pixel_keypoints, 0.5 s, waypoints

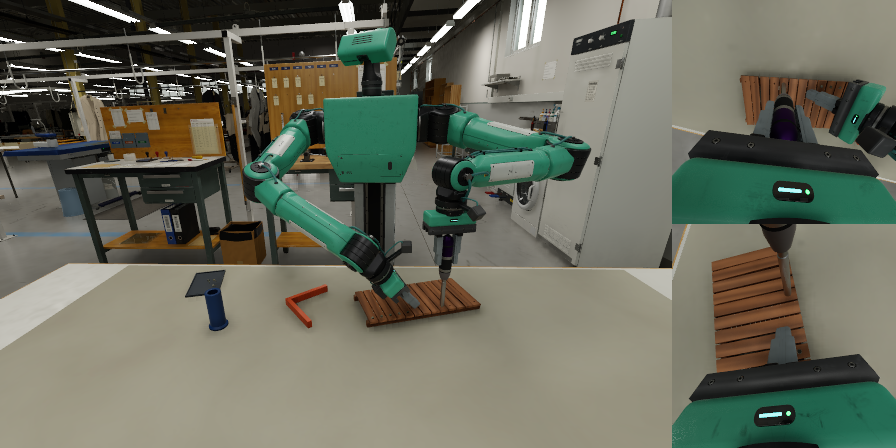R 200 201 840, 69 64 34, 17 32 -93, 0. L 268 84 794, 4 94 33, -100 6 -7, 29. Base. Camera 515, -4 -94 -33

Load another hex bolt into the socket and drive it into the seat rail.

R546576502574613507578622498 L612484503604554504612553501 B500500500
